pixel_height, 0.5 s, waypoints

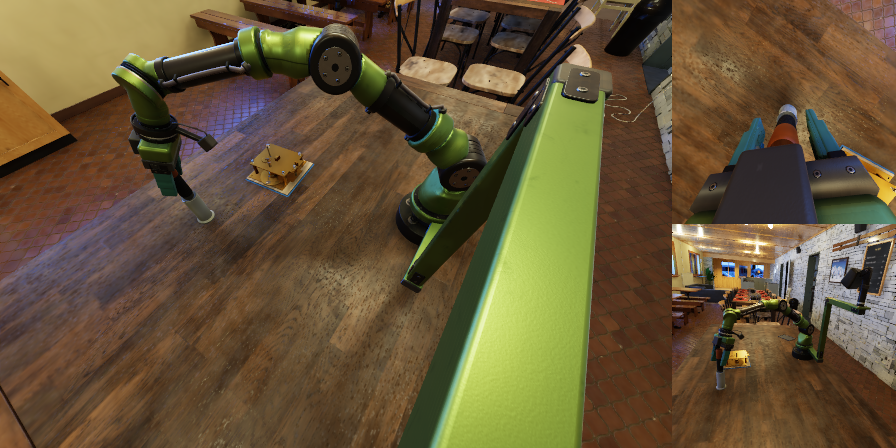R -383 380 374, -34 94 -7, -21 0 98, 60. Camera 534, 0 83 55, 100 0 0

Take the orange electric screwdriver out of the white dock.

R172180150500500500460
